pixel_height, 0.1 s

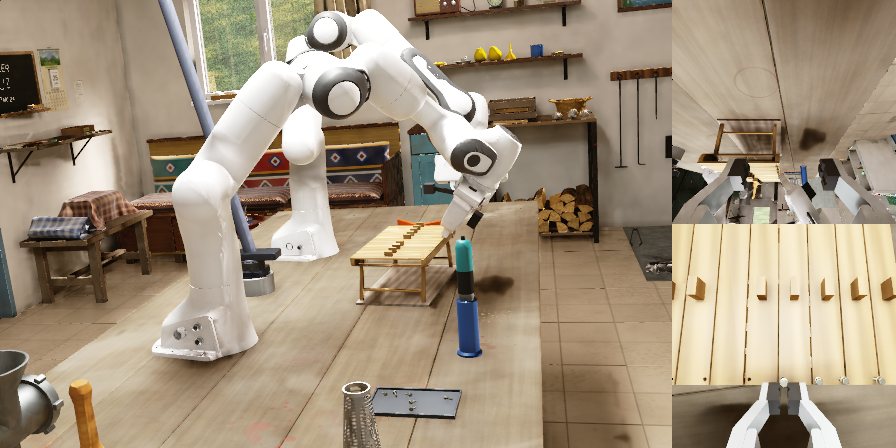R 232 449 1838, -54 82 21, 36 -1 93, 6. L 335 415 2103, -15 91 -39, 94 0 -35, 60. Camera 579, -2 22 98, 100 9 0

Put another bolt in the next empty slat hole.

R446231127500500500494 L469193164
